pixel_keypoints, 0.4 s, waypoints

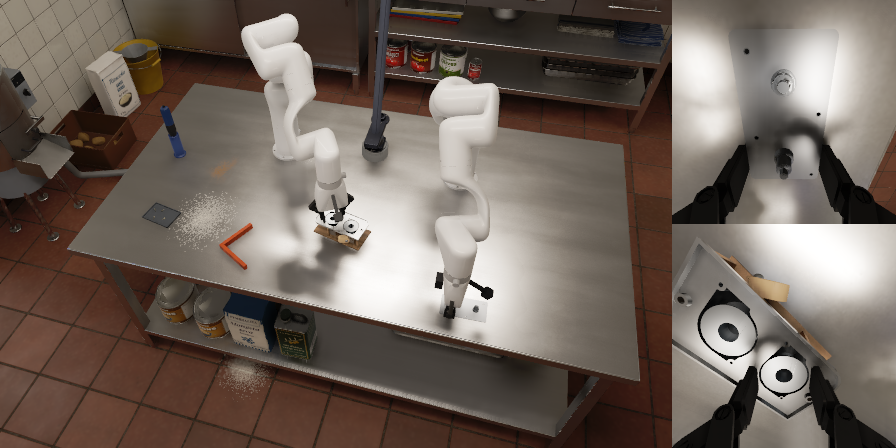R -12 -34 1777, 5 65 76, -97 22 -12, 55. L 341 233 1600, 5 65 76, -25 74 -62, 71. Camera 2156, -4 -65 -76

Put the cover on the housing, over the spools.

R488433486505468484484479485 L620565483610615489613586481
